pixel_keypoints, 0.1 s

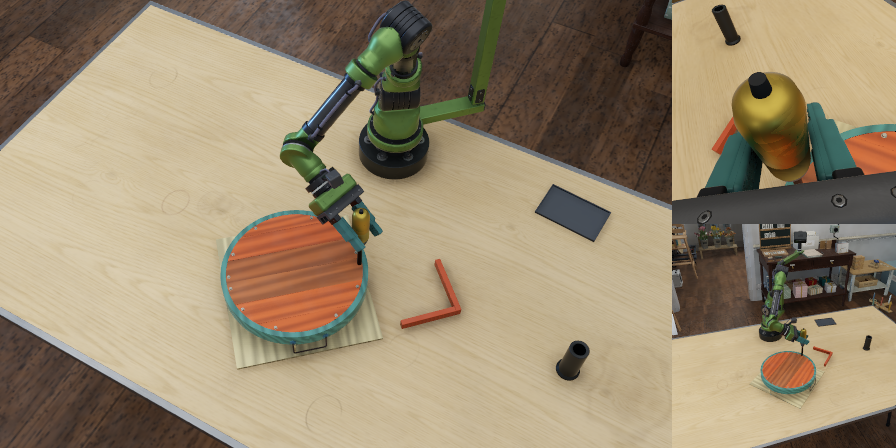R 61 26 1522, 62 78 7, -70 59 -40, 40. Camera 1468, -1 -56 -83

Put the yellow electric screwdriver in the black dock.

R492446497534512492526521502
